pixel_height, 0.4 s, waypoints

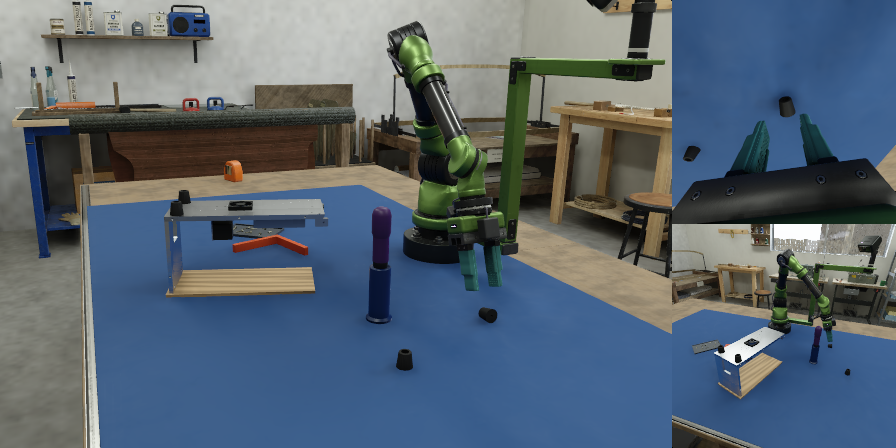R 271 401 1039, 13 95 -28, 91 0 42, 42. Camera 473, 0 27 96, 100 -1 0

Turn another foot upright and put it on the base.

R484307021499499499500
